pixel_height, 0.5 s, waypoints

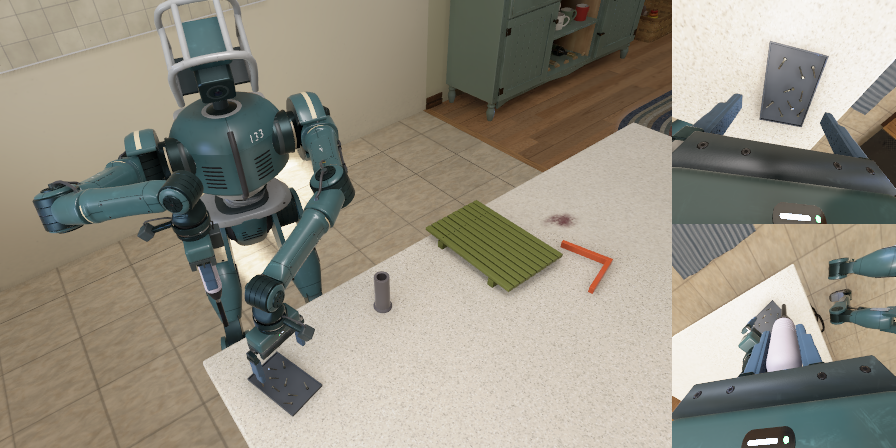R -313 708 715, 0 100 0, -34 0 94, 33. L -199 924 670, 0 100 1, -66 0 -75, 110. Base. Camera 1010, -5 64 77, 100 9 0

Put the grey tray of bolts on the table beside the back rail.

R209275303500500500467 L282378013499499500500 B500500500
